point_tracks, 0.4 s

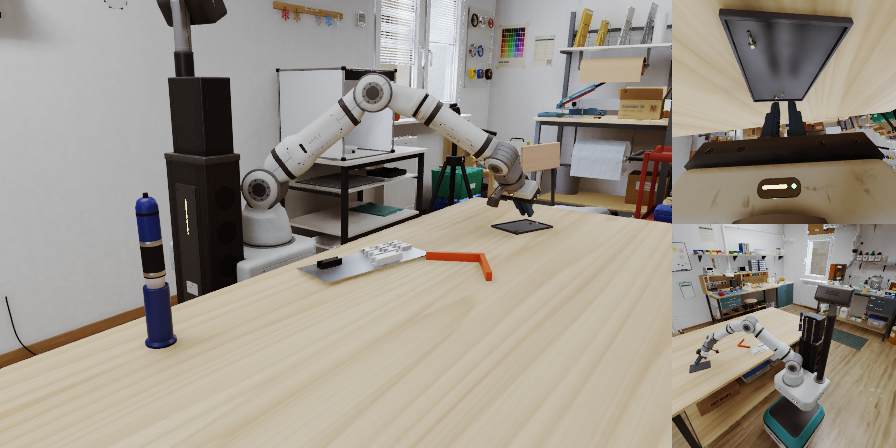R 545 -36 1485, 52 60 61, -64 -20 74, 11. Base. Camera 1147, 0 -97 -25
0: (512.5, 183.2, 1.412)
1: (530.6, 211.4, 1.474)
2: (520.7, 209.4, 1.497)
base: (0.000, 0.000, 0.000)

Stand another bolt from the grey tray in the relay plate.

0: (516.8, 189.4, 1.426)
1: (535.5, 215.8, 1.488)
2: (525.6, 213.8, 1.511)
